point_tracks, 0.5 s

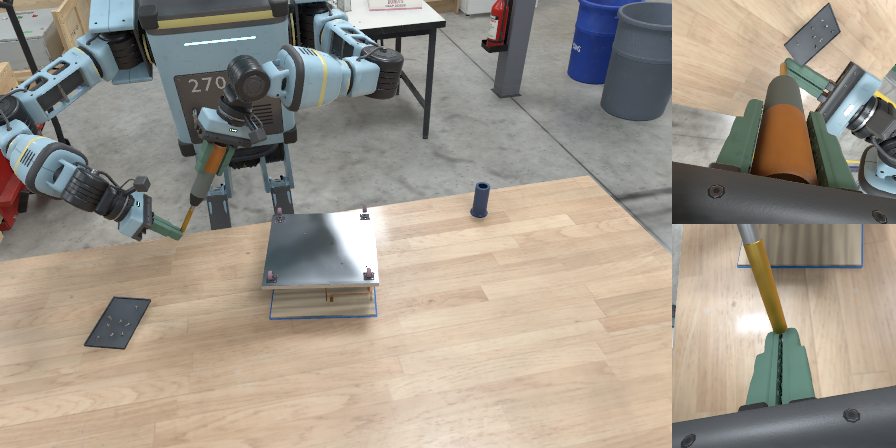R -357 20 1186, 70 43 57, 27 59 -76, 1. L -263 -117 1110, -46 78 44, -74 -6 -67, 34. Base. Camera 927, -4 -78 -62
0: (124.9, 208.3, 1.117)
1: (174.6, 229.3, 1.194)
2: (175.0, 235.0, 1.178)
10: (230.2, 117.1, 1.058)
11: (197.0, 165.0, 1.092)
12: (220.5, 168.4, 1.129)
base: (0.000, 0.000, 0.000)

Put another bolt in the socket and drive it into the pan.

0: (125.0, 208.7, 1.118)
1: (174.6, 228.2, 1.199)
2: (175.2, 236.9, 1.174)
10: (230.5, 116.5, 1.058)
11: (204.5, 165.5, 1.103)
12: (213.5, 166.8, 1.117)
